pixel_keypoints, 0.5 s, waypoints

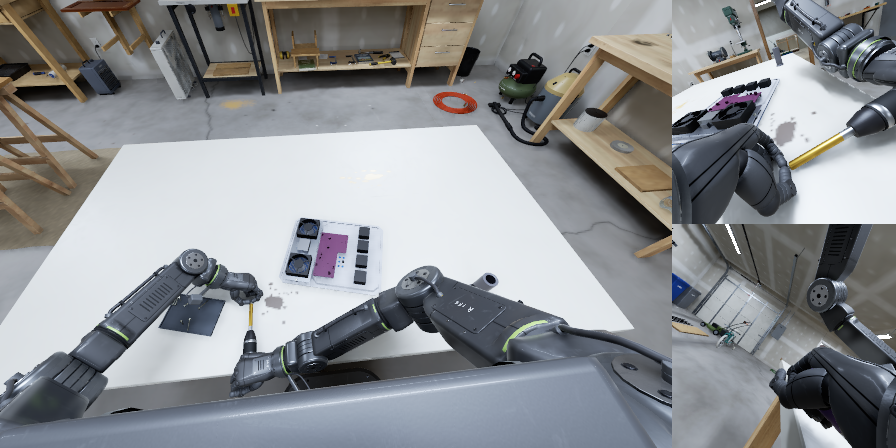R -234 384 567, -61 64 46, -76 -31 -57, 0, tips 30 55 86, 17 32 57, 5 30 59, -7 24 57, -18 23 57. L -243 229 694, 14 84 53, -94 28 -20, 0, tips 15 -34 88, 16 -46 90, 6 -37 55, -9 -35 49, -18 -35 44. Base. Head -6 54. Camera 1453, 0 -59 -81

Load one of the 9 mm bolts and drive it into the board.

R424720479404747481395748481t499502498i499506489m499508483r499511485l499511481 L401571500412618500419615500t500502500i500498500m500500500r500501500l501501501 B500500500 E500500
